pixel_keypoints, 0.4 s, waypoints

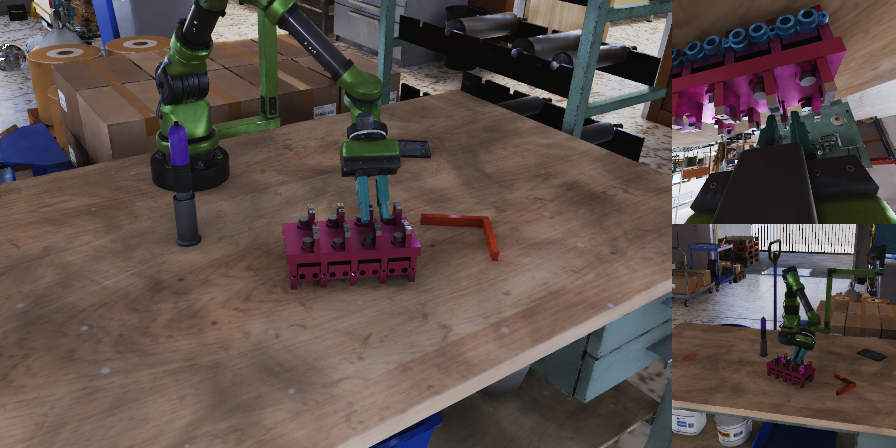R 64 -17 1084, 8 97 -22, 99 -6 10, 20. Camera 631, 2 -87 -49

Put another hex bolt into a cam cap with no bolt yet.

R531377496529480498547478497
